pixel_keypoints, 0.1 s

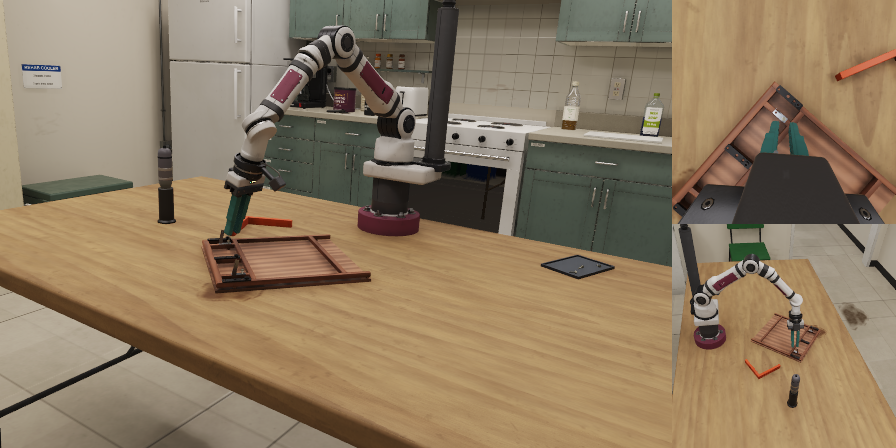R -232 10 1244, -30 86 41, 58 -17 80, 14. Camera 406, 5 -96 -26

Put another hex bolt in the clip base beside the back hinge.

R416428496398502496409498496
